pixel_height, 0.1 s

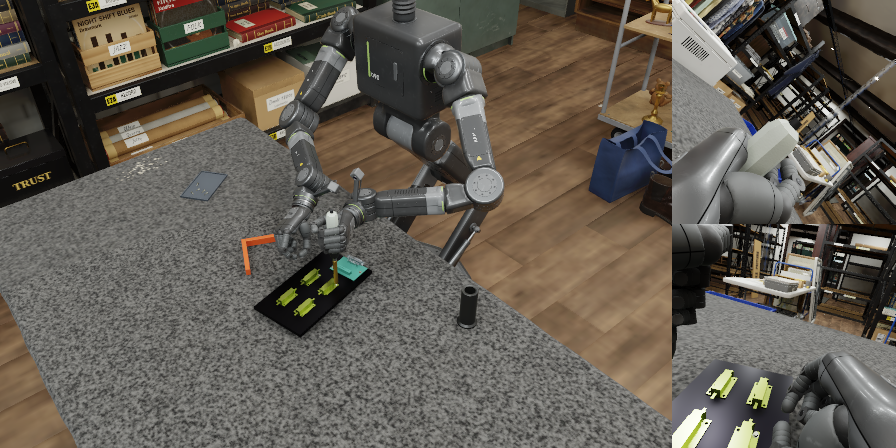R -156 1087 1255, 12 82 -56, -70 -33 -63, 1, tips 18 35 107, 18 60 108, 6 43 74, -10 40 66, -22 39 60. L -121 952 1185, -93 -6 -36, -37 13 92, 0, tips 35 -65 102, 20 -40 65, 5 -39 65, -10 -35 61, -22 -33 58. Base. Camera 1155, -3 61 79, 100 5 0

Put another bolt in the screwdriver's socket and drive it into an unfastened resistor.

R297259068500500500499t500500500i500500500m500500500r500500500l500500500 L306235203500500500500t500500500i501494493m500492495r499492494l500493491 B500500500
